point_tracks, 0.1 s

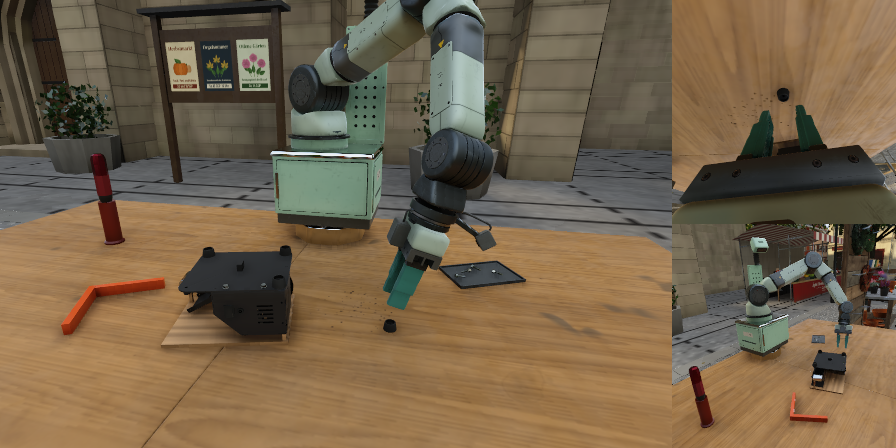R 95 109 572, -33 89 30, 2 32 -95, 34. Camera 353, 0 -95 -32
0: (425.5, 224.4, 0.537)
1: (391.9, 283.7, 0.598)
2: (397.7, 300.6, 0.547)

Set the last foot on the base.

0: (418.2, 228.5, 0.538)
1: (390.7, 288.9, 0.599)
2: (396.2, 305.6, 0.550)
